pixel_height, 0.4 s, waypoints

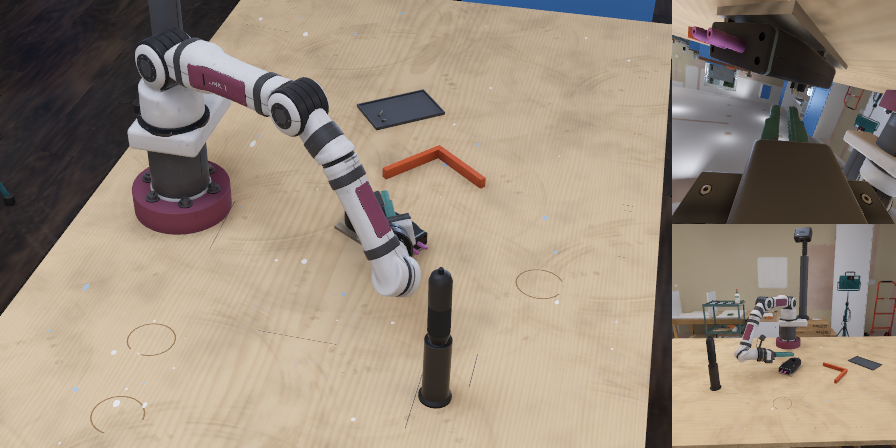R 61 1078 1489, -7 15 99, -98 18 -10, 10. Camera 1160, -1 60 80, 100 1 0

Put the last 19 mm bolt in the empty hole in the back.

R376167089492458461500
